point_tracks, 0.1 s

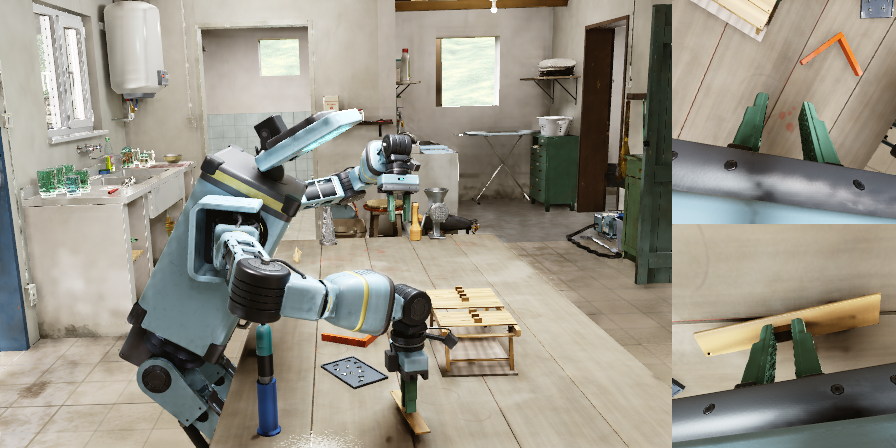R 146 360 1286, 3 98 20, 19 19 -96, 17. L 181 -19 1828, 3 99 -14, -96 -1 -28, 32. Base. Camera 1416, -3 -98 -20
0: (407.2, 345.9, 1.263)
1: (405.0, 398.0, 1.304)
2: (410.5, 406.5, 1.269)
10: (396.7, 175.3, 1.845)
11: (389.8, 216.3, 1.821)
12: (406.8, 216.6, 1.835)
base: (0.000, 0.000, 0.000)

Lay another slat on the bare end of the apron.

0: (413.6, 325.0, 1.271)
1: (411.6, 379.3, 1.304)
2: (415.6, 383.5, 1.284)
